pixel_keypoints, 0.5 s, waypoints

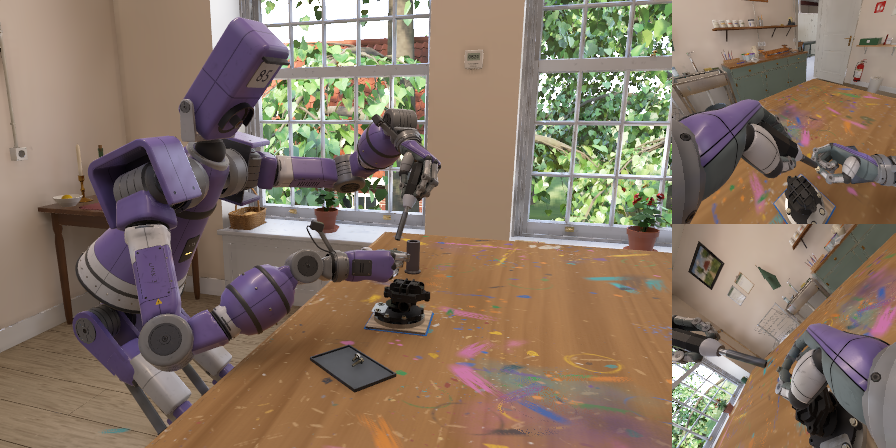R 132 66 1171, 57 -9 82, 82 11 -56, 0, tips 18 40 106, 19 54 107, 7 45 63, -10 44 55. L 170 -69 1200, -27 94 -22, -72 -4 70, 21, tips 16 -29 124, 23 -66 125, 7 -63 124, -10 -43 56. Base. Camera 1256, -1 -97 -22

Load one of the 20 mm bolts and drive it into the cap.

R531556500t501505498i501495496m500500500r500499500 L592387522572452507582455521t504467486i498518494m500514493r500500500 B500500500
